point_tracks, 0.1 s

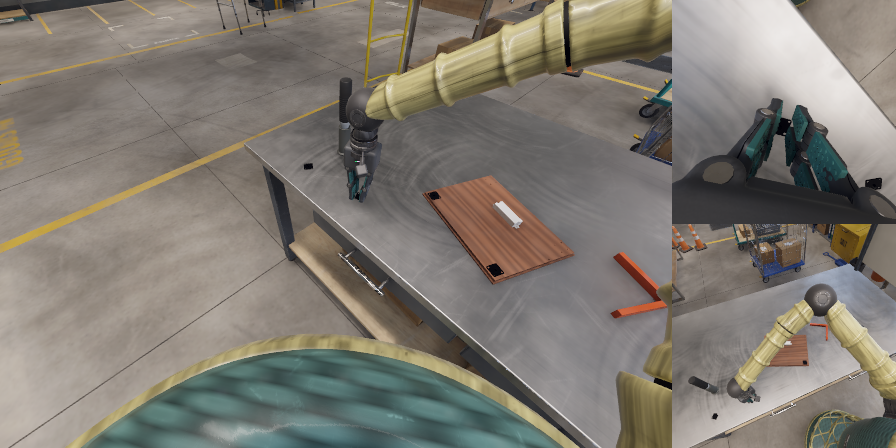R 64 -92 754, 0 65 76, -93 -29 24, 16. Camera 563, 0 -64 -77
0: (361.4, 153.2, 0.662)
1: (364.4, 191.5, 0.749)
2: (352.0, 188.1, 0.758)

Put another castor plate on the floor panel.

0: (361.8, 156.9, 0.674)
1: (364.6, 194.1, 0.761)
2: (352.5, 190.8, 0.770)
